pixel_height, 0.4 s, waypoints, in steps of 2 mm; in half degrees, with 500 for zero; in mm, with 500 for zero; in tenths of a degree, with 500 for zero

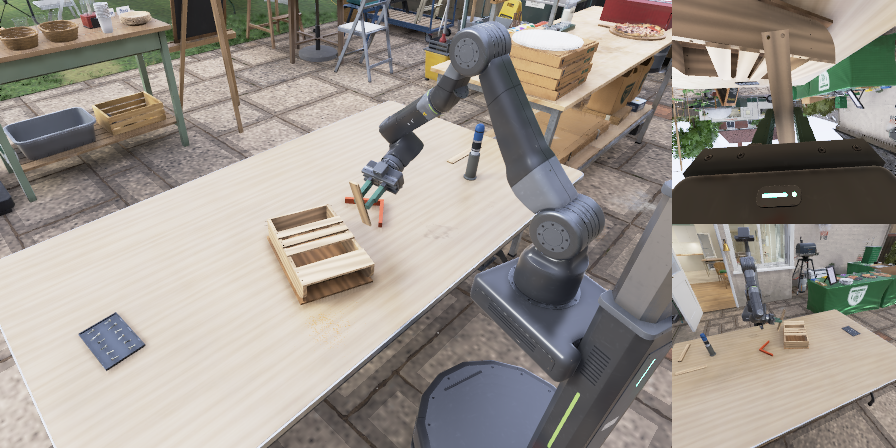R 74 707 1024, -59 39 -71, 78 3 -63, 27. Base. Camera 1645, 0 61 79, 100 0 0

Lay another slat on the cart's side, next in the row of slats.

R352197475524442491473 B500500500
